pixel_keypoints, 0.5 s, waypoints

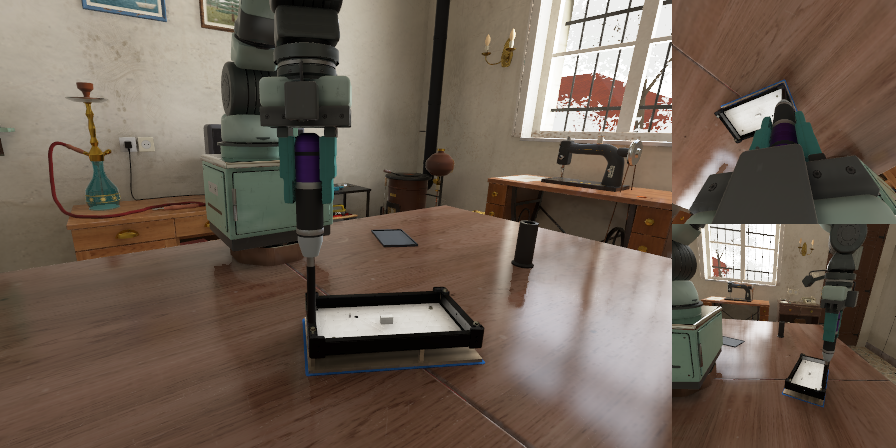R -31 -37 408, 0 98 22, -100 -2 8, 32. Camera 307, 2 -96 -27

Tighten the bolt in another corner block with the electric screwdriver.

R473286457493455473456454471
